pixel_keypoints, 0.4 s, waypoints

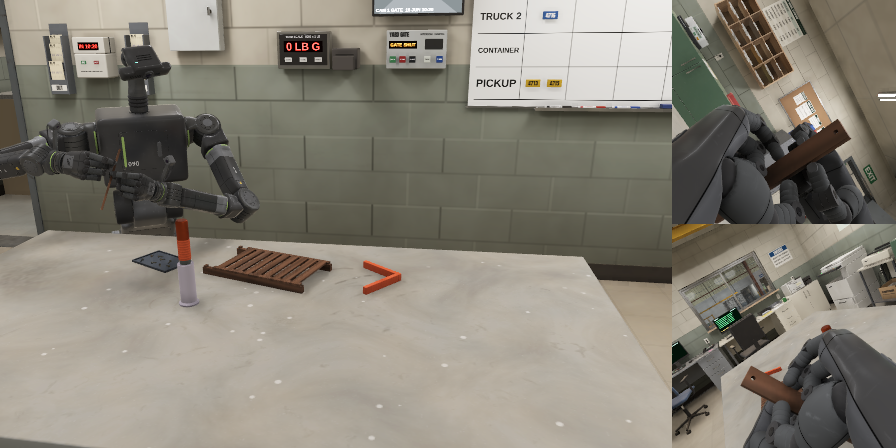R -597 -162 1581, 89 13 43, 43 3 -90, 7, tips 17 31 106, 18 63 107, 6 45 63, -10 43 56, -22 42 51. L -619 -136 1571, -86 -20 -47, -47 -5 88, 12, tips 18 -28 107, 18 -65 108, 7 -45 63, -10 -42 56, -22 -42 51. Base. Camera 618, -1 -95 -31

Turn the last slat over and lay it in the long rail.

R235398500282411498283410502t500506497i501494497m500500500r499500499l501499501 L317439500272424502274424498t499505499i499494499m500501510r500502508l501503506 B500500500
